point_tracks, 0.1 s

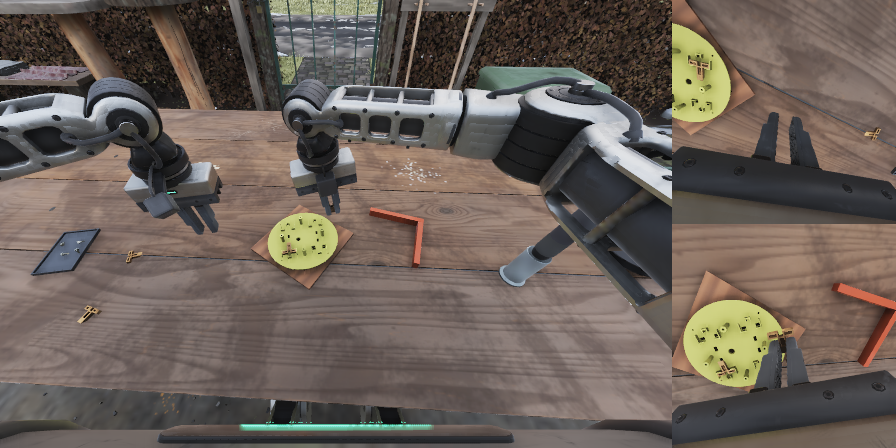R -8 -35 481, 15 61 78, 97 -24 0, 8. L -245 4 422, 0 64 77, -98 14 -12, 15. Base. Head 0 50. Camera 433, 0 -64 -77
0: (320.1, 160.2, 0.388)
1: (324.9, 208.2, 0.481)
2: (337.6, 205.0, 0.481)
10: (168.7, 173.6, 0.330)
11: (195.0, 226.3, 0.420)
12: (214.7, 223.6, 0.425)
base: (0.000, 0.000, 0.000)
head: (0.000, 0.874)

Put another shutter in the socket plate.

0: (303.1, 170.0, 0.393)
1: (311.8, 215.5, 0.486)
2: (323.1, 212.7, 0.486)
10: (168.7, 173.7, 0.330)
11: (195.0, 226.3, 0.420)
12: (214.7, 223.6, 0.425)
head: (-0.001, 0.872)
